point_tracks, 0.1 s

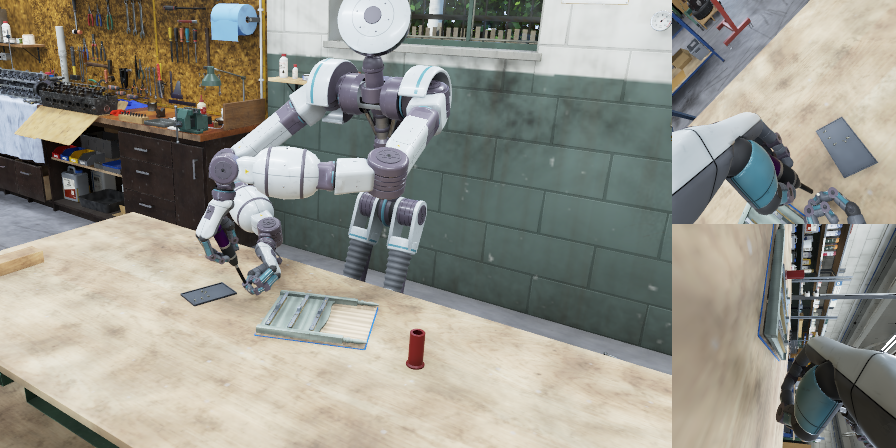R -268 209 1840, -60 69 -41, 64 10 -76, 0, tips 24 50 132, 28 66 135, 9 54 86. L -317 81 1739, 34 75 57, 65 -62 43, 23, tips 20 -30 153, 33 -72 154, 7 -74 154. Base. Camera 1608, 3 -94 -33
0: (272.6, 263.2, 1.890)
1: (245.8, 290.6, 1.848)
2: (249.3, 291.8, 1.833)
3: (0.024, 0.050, 0.132)
4: (0.028, 0.066, 0.135)
5: (0.009, 0.054, 0.086)
10: (206.5, 219.8, 1.670)
11: (230.9, 246.2, 1.748)
12: (220.1, 255.8, 1.729)
13: (0.020, -0.030, 0.153)
14: (0.033, -0.072, 0.154)
15: (0.007, -0.074, 0.154)
base: (0.000, 0.000, 0.000)

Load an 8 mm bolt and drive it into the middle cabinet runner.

0: (272.7, 263.1, 1.890)
1: (245.9, 290.6, 1.848)
2: (249.4, 291.8, 1.833)
3: (0.024, 0.052, 0.132)
4: (0.028, 0.064, 0.134)
10: (207.5, 220.8, 1.674)
11: (229.9, 248.8, 1.749)
12: (222.9, 255.0, 1.737)
13: (0.024, -0.065, 0.141)
14: (0.030, -0.053, 0.146)
15: (0.007, -0.056, 0.144)
